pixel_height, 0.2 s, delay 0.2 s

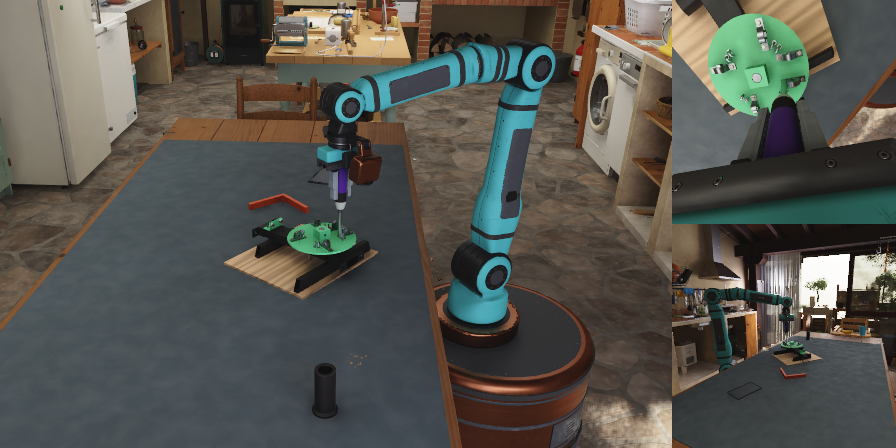R 18 640 1536, 0 100 -1, 81 0 59, 29. Base. Camera 846, 0 43 90, 100 -1 0

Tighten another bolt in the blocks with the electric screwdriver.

R340180234500500500471
